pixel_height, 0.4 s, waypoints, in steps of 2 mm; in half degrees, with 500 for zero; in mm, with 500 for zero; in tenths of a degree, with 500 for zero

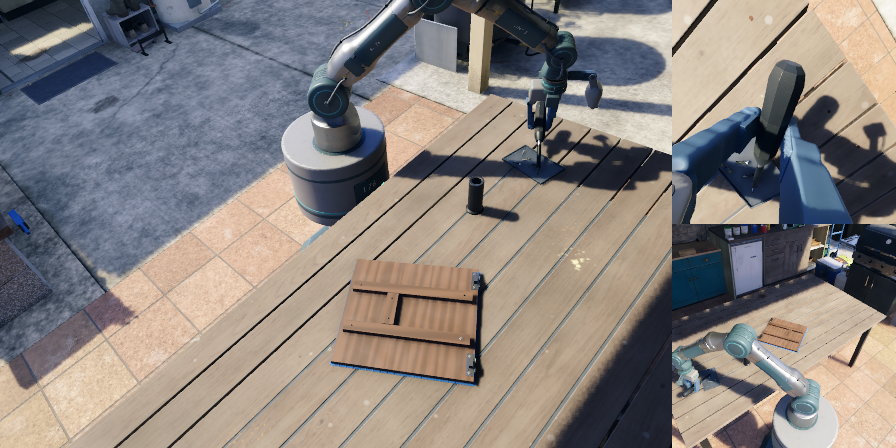R 484 953 1221, 2 100 7, 97 0 -25, 29. Base. Camera 1770, -11 72 69, 99 15 0

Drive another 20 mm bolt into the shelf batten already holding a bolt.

R544125409501500500471
